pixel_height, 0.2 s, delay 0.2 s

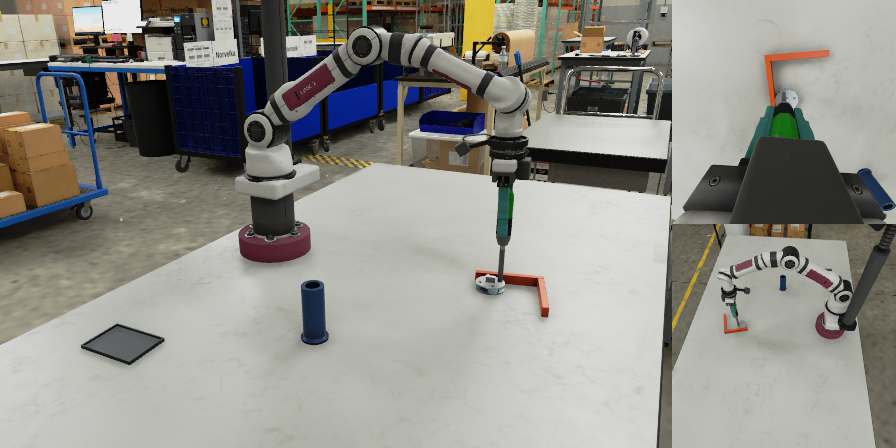R 312 372 961, 4 100 -1, -43 1 -90, 27. Camera 504, -1 35 94, 100 3 0

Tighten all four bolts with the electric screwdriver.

R502227127504500500473
